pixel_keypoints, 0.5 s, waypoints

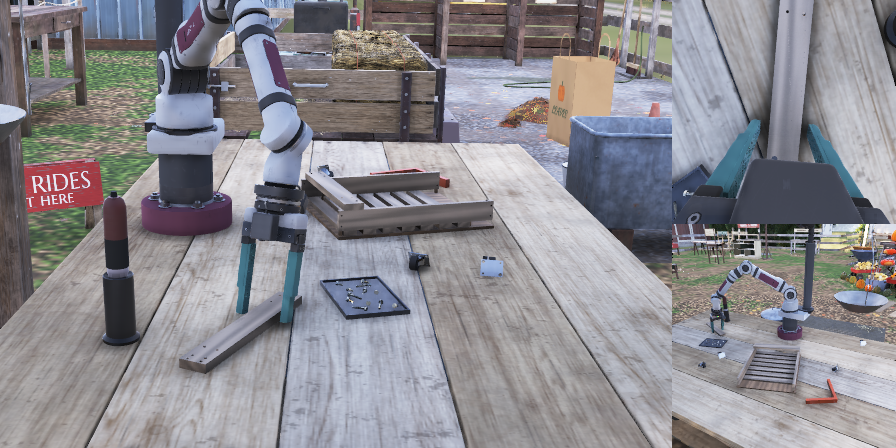R -99 119 1218, -13 99 5, -91 -14 39, 58. Camera 475, 2 -96 -28

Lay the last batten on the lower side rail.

R439497500444629505413620495
